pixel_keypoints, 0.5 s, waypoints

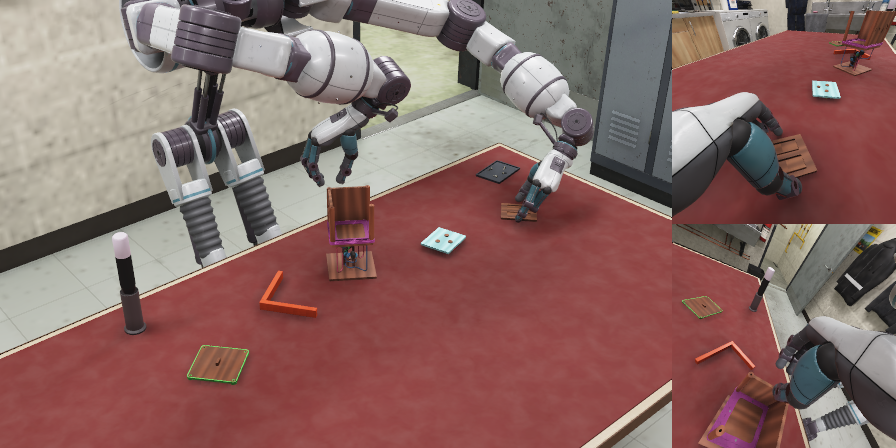R -13 -108 1999, -5 86 51, -99 1 -10, 26, tips 21 35 153, 34 81 154, 9 81 155. L 485 -48 2319, -48 70 53, 18 -51 84, 55, tips 21 -6 153, 21 -110 155, 8 -54 93. Base. Camera 1180, -2 -86 -51

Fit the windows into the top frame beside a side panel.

R496355500505427500482427500t500500500i500500500m500500500 L710424501682464499682482503t500492500i500508500m500501500 B500500500
